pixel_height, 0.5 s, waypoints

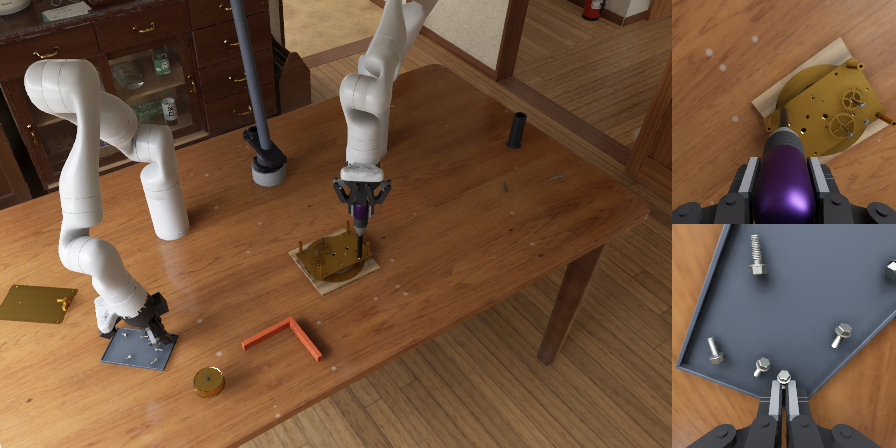R -391 1164 856, 26 96 10, -37 0 93, 3. L 60 993 1101, 0 100 0, -100 0 7, 34. Camera 1194, 0 69 72, 100 0 0

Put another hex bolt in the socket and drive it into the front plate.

R162335028500500500497 L361209192499500500466
